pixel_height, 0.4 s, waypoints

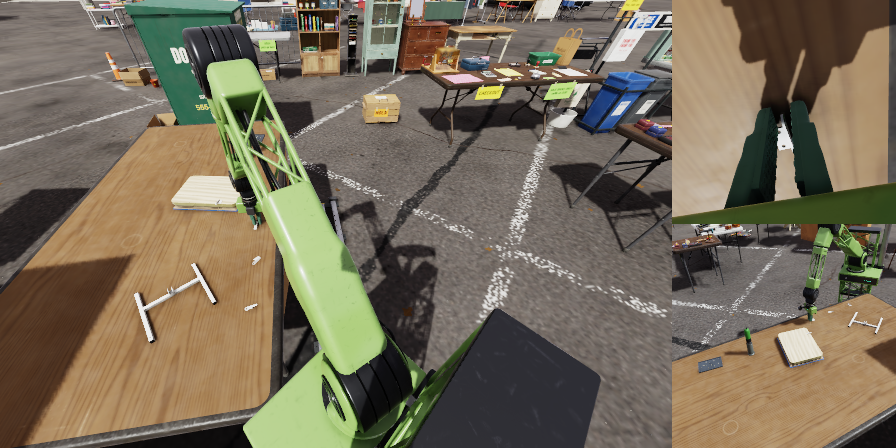R -346 790 795, 0 100 0, 100 0 10, 14. Base. Camera 790, 0 71 71, 100 0 0

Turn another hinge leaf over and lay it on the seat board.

R257223000500500500486 B500500500
